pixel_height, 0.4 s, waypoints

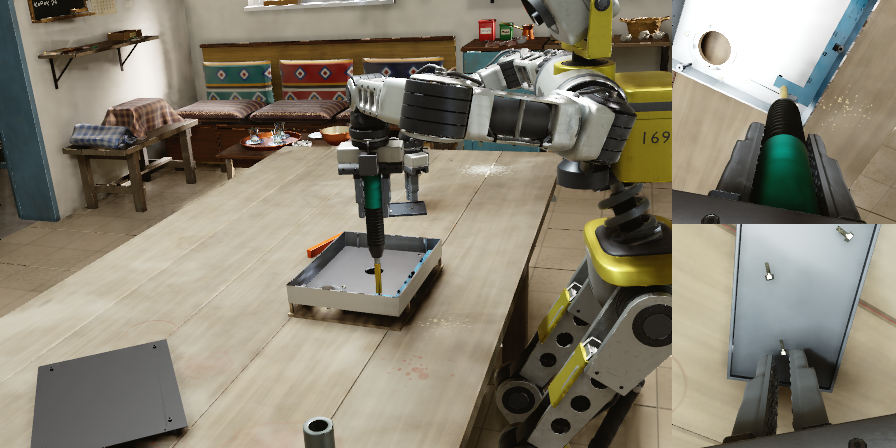R 153 608 1828, 0 100 0, -34 0 94, 11. L 36 433 1237, 0 100 0, 99 0 -16, 31. Base. Camera 647, -3 34 94, 100 7 0

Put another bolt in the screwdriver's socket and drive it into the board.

R411195038 L373210212500500500469 B500500500
